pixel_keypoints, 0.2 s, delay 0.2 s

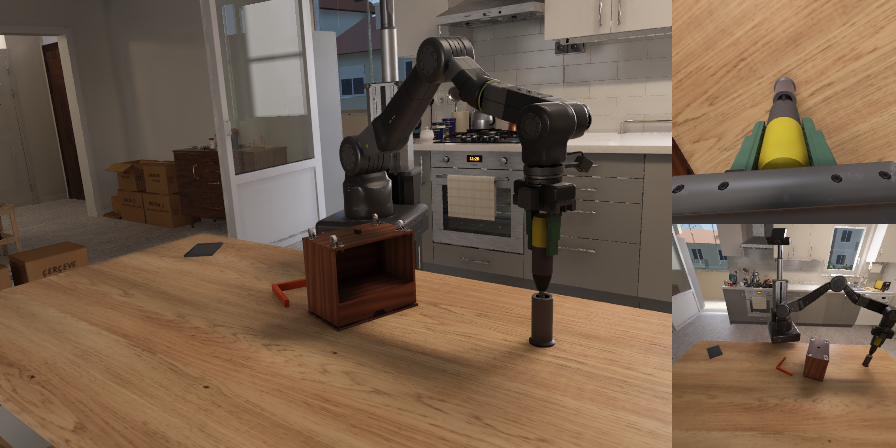R 385 40 1054, 7 97 24, 39 19 -90, 38. Base. Camera 503, -7 -97 -23

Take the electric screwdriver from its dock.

R703359481698456467706459497 B500500500
